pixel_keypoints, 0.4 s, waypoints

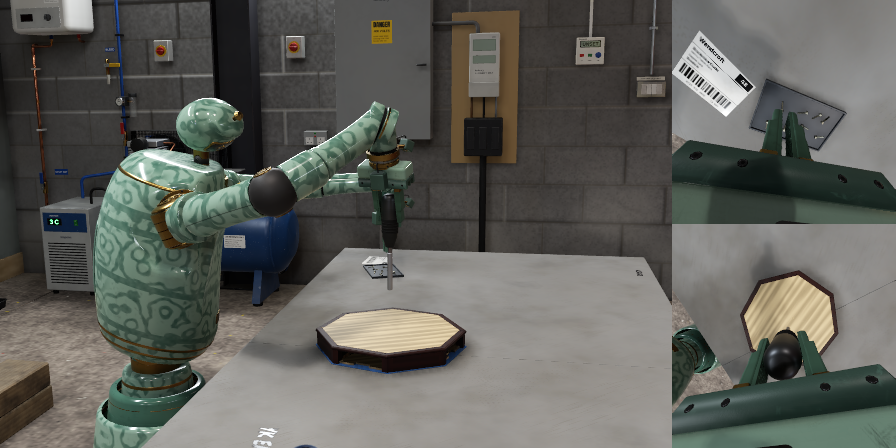R 118 -19 1737, 14 90 41, 88 8 -46, 36. L 159 74 2463, 2 98 19, 32 17 -93, 7. Base. Camera 1373, -2 -98 -19

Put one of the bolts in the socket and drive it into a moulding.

R546408500544484499563486501 L550486503553544501548541504 B500500500
